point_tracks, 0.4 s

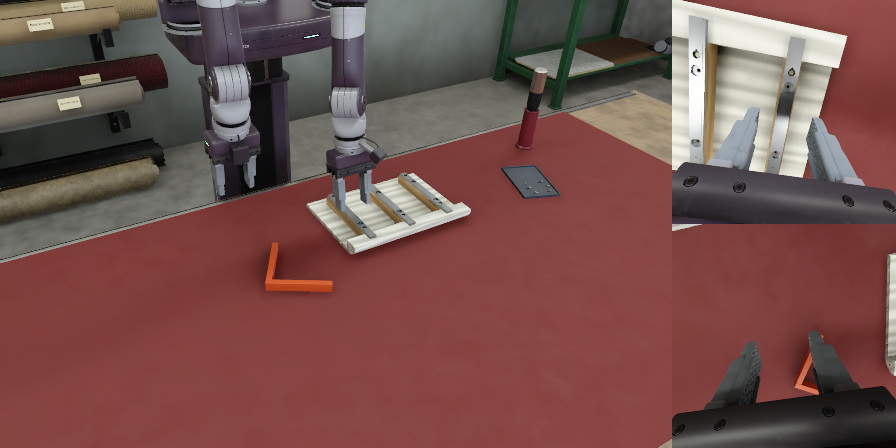R -203 -82 1175, -7 74 67, 88 -28 40, 52. L 37 -51 1295, 6 88 48, -88 28 -40, 52. Base. Camera 1543, 1 -81 -58
0: (230.9, 131.6, 1.094)
1: (216.5, 186.5, 1.161)
2: (250.3, 177.6, 1.189)
10: (349.3, 148.7, 1.237)
11: (337.7, 204.0, 1.280)
12: (365.9, 195.4, 1.309)
base: (0.000, 0.000, 0.000)

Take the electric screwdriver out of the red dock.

0: (231.2, 131.9, 1.094)
1: (216.7, 186.8, 1.160)
2: (250.6, 178.0, 1.189)
10: (362.2, 146.7, 1.185)
11: (344.0, 199.8, 1.244)
12: (372.9, 191.4, 1.273)
